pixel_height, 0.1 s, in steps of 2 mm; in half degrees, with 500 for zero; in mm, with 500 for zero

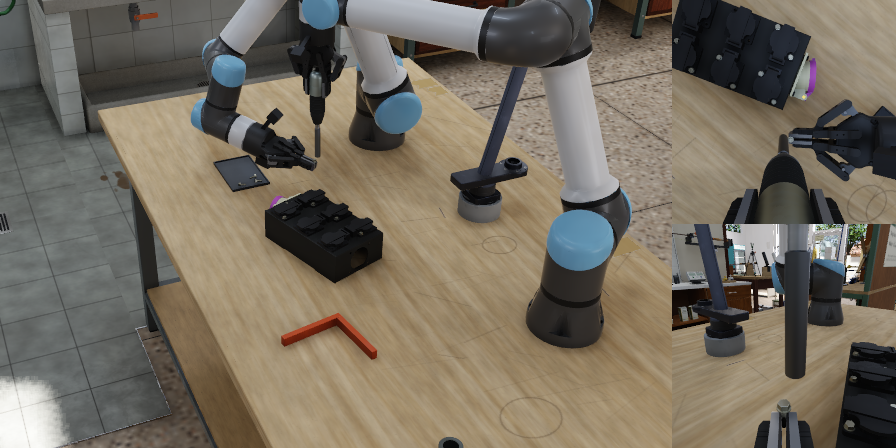R -50 1075 1875, 88 20 -43, -43 -1 -90, 2. L -25 871 1857, 1 100 -2, -90 2 44, 34. Camera 1946, 1 55 83, 100 -2 0

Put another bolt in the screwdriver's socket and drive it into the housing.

R308161437500500500498 L316084538500500500491
